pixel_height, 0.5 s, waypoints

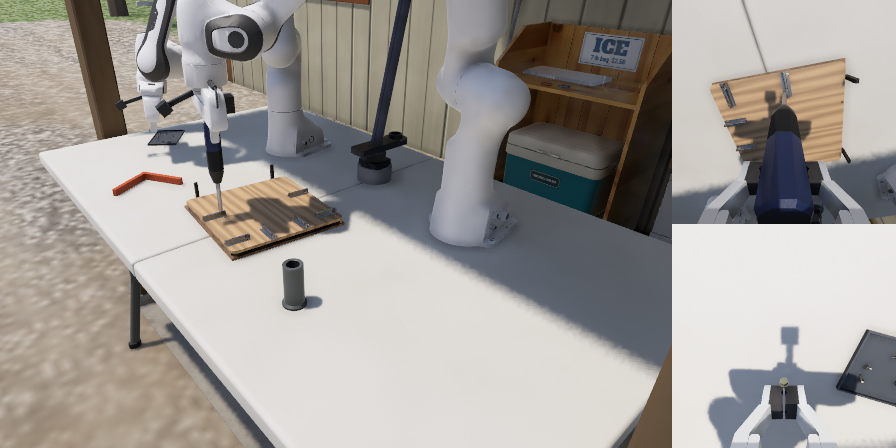R -581 498 1543, -8 99 -15, -30 12 95, 2. L -273 357 1063, -1 100 0, -40 0 92, 34. Camera 587, 0 48 88, 100 0 0

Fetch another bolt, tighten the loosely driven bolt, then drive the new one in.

R149109165485469509498 L214137220500501500466
